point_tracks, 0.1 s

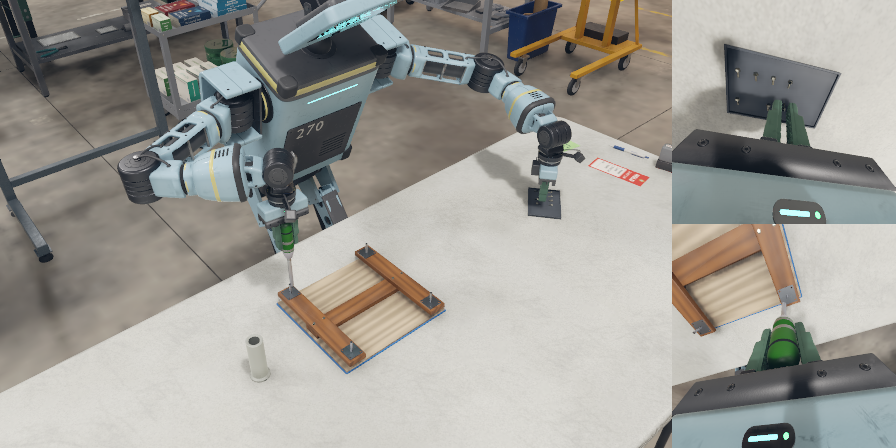R -120 41 1505, 4 80 60, -86 34 -38, 31. L 625 -86 1873, 4 80 60, -25 59 -77, 9. Base. Camera 1122, -4 -80 -60
0: (281.0, 199.4, 1.433)
1: (295.1, 236.3, 1.515)
2: (276.3, 243.6, 1.495)
10: (548.1, 160.6, 1.800)
11: (541.7, 197.3, 1.862)
12: (541.7, 192.1, 1.883)
base: (0.000, 0.000, 0.000)

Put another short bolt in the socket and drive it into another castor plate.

0: (281.0, 199.1, 1.432)
1: (289.5, 238.2, 1.509)
2: (282.1, 241.1, 1.501)
10: (548.0, 160.6, 1.801)
11: (541.6, 197.4, 1.862)
12: (541.6, 192.0, 1.884)
